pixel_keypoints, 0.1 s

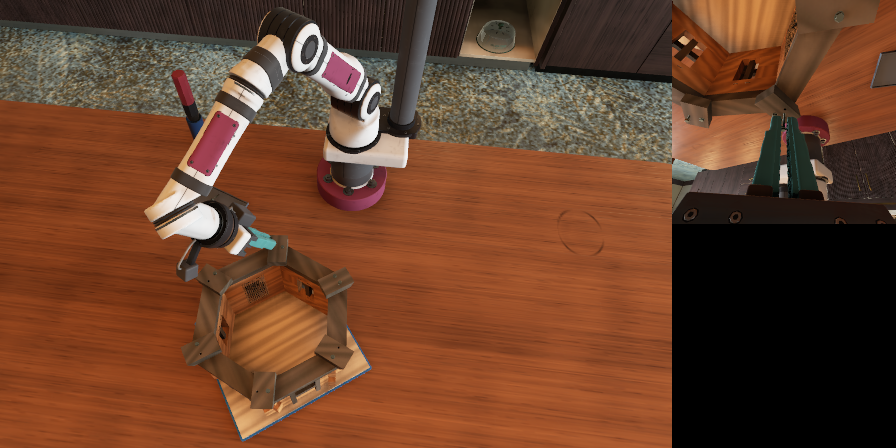R -125 30 832, 36 18 92, -70 -60 39, 6. Camera 936, 0 -53 -85

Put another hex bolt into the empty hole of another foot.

R392508503433529504426519501
